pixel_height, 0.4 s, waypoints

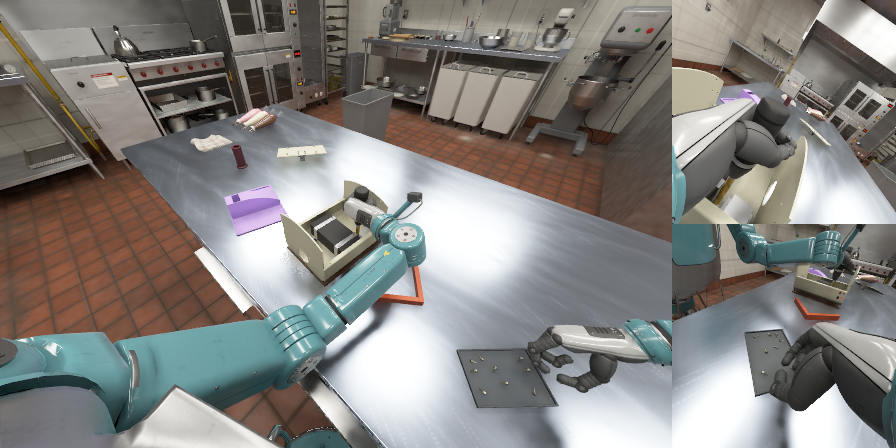R 393 490 96, -32 87 -38, -78 0 63, 2, tips 18 34 106, 18 59 108, 7 43 74. L 69 376 495, 14 26 96, 99 4 -15, 0, tips 15 -43 122, 21 -47 125, 5 -42 122. Base. Head 21 45. Camera 527, 0 70 71, 100 0 0

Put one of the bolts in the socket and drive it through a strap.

R548376037500500500501t500501500i500500500m500501500 L360195146501501500500t514468482i496535476m500507495 E499500
